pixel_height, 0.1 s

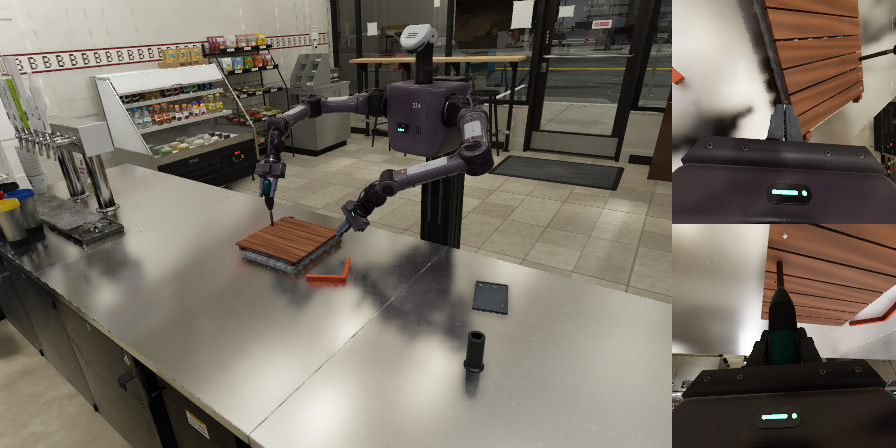R -305 565 1546, -17 82 -55, 95 0 -30, 36. L -27 683 1412, -64 74 20, -42 -56 71, 2. Base. Camera 751, -2 42 91, 100 6 0

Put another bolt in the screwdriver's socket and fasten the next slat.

R266194180501500500490 L331229070482522512498 B500500500
